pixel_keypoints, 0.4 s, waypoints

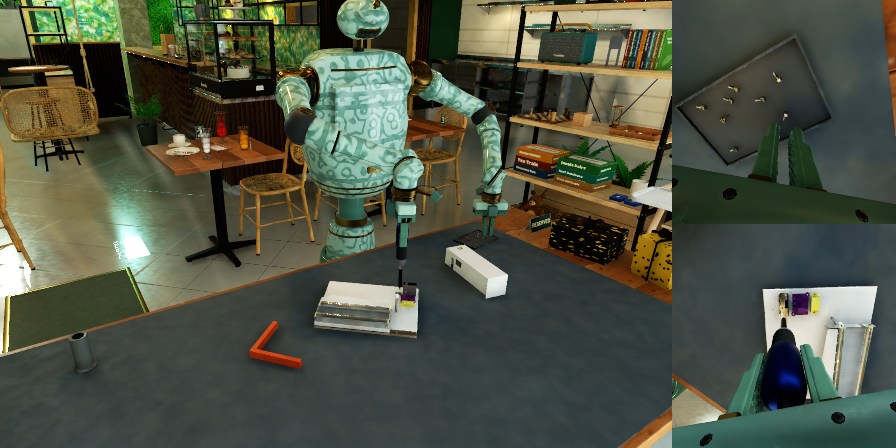R 183 42 1318, 0 92 39, 2 39 -92, 35. L 556 30 1747, 0 93 36, 100 1 -4, 11. Base. Camera 1505, 0 -92 -39

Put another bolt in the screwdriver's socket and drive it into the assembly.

R567464502563519498565528505 L651467502651514503646514502 B500500500
